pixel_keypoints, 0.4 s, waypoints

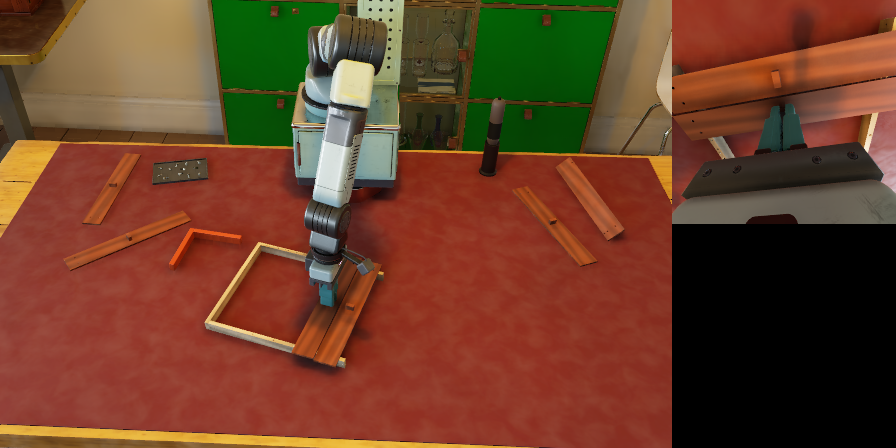R -15 157 1506, 0 77 64, -34 60 -72, 7. Camera 1129, -1 -77 -64

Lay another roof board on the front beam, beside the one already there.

R492547501494605499491614502
